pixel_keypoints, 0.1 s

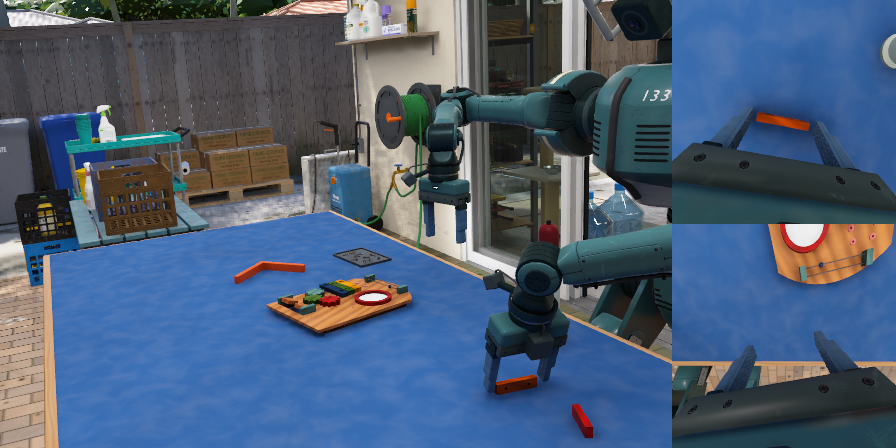R 237 22 1470, 7 97 23, -59 -15 79, 81. L 283 239 1060, -2 85 53, 96 -13 24, 84. Base. Camera 520, -7 -97 -23

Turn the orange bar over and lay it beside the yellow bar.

R606432500 L681622525708715502646734501 B500500500
